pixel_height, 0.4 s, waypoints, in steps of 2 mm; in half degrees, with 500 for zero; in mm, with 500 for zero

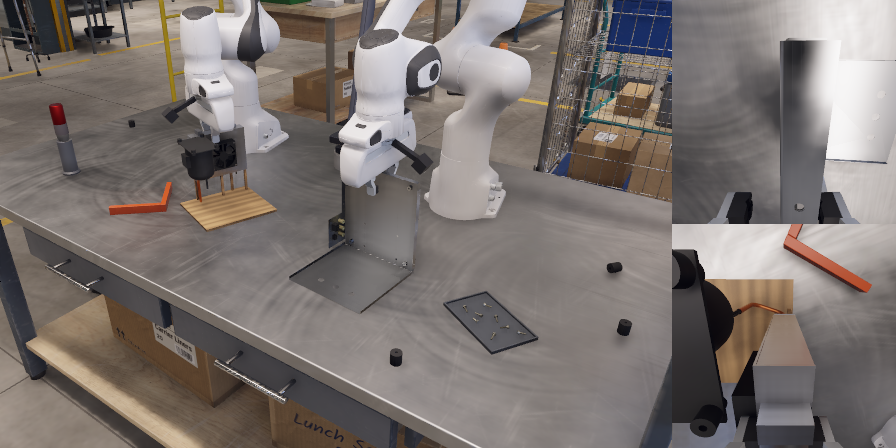R -301 480 1323, 0 100 0, -56 0 83, 25. L 87 475 1035, 5 100 6, -63 8 -77, 42. Camera 1408, 0 48 88, 100 0 0

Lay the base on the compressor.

R211134464500500500475 L380181467500500500458
